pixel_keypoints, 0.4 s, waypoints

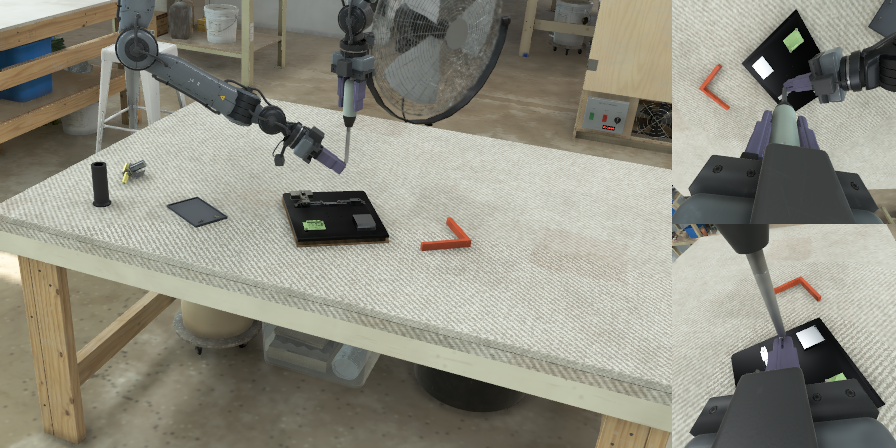R 9 -146 1953, 81 55 20, -8 44 -89, 2. L 36 -296 1877, -5 89 46, -80 -31 52, 35. Base. Camera 1663, 6 -89 -45

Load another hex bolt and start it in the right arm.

R464373497503411497502415500 L516246499510317495517320504 B500500500
